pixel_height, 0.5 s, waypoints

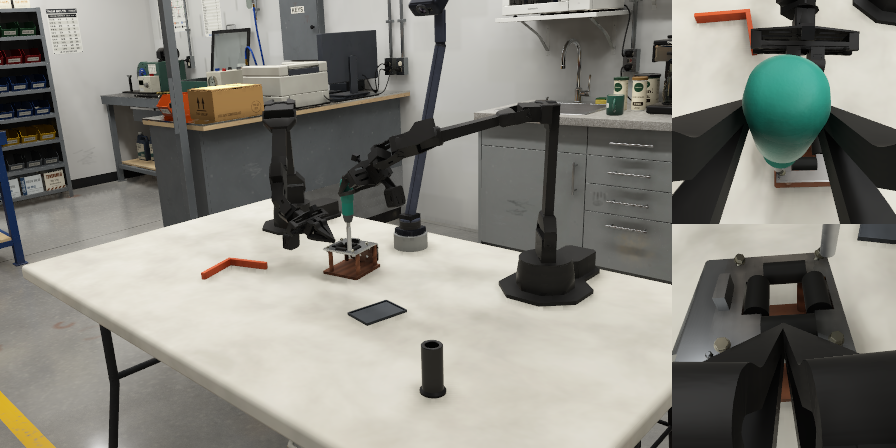R -47 548 1717, 71 47 -53, -60 0 -80, 0. L 3 397 1635, -61 62 50, 64 0 77, 34. Camera 632, -2 28 96, 100 6 0

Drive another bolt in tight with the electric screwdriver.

R330239083500500500500 L345190240500500499490
